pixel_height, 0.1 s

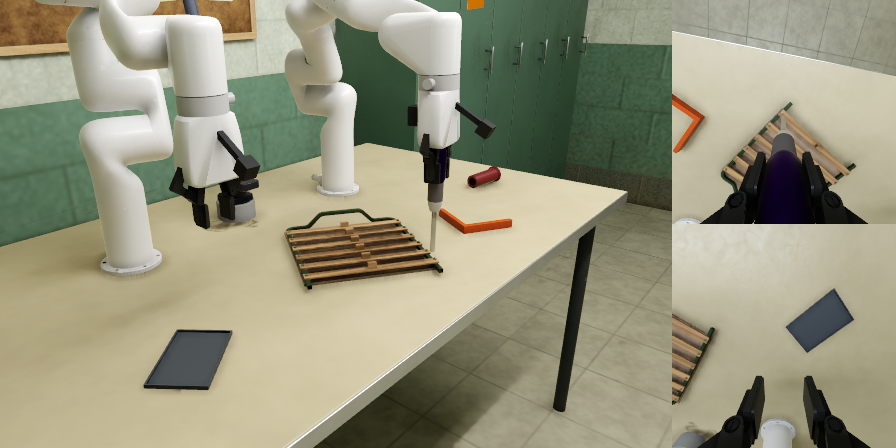R -197 292 813, 0 100 0, -68 0 -73, 40. L 190 295 1029, 2 100 -3, -54 -1 -84, 36. Camera 512, -1 37 93, 100 2 0

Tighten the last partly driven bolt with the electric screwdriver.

R213207220500500500500 L438170211500500500464
